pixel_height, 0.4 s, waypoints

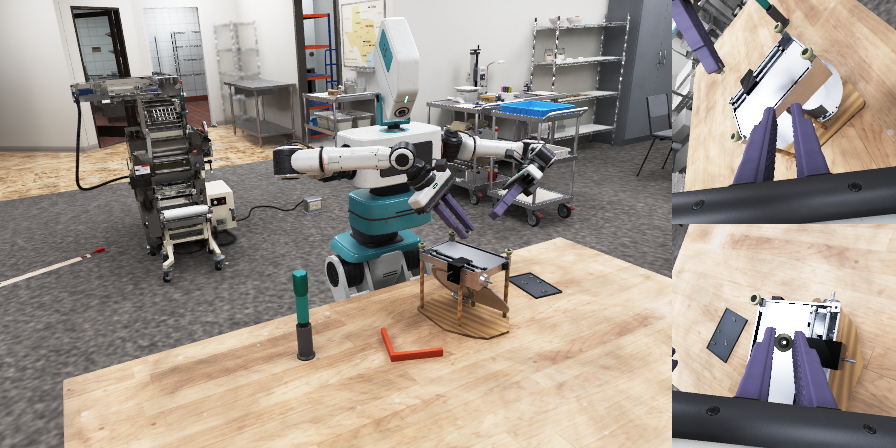R 312 494 1269, 62 78 -4, -65 48 -58, 19. L 442 513 1446, -68 49 -54, -21 57 79, 16. Base. Camera 768, -2 34 94, 100 5 0

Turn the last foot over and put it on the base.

R468247246469496545481 L507227204571450508500 B500500500
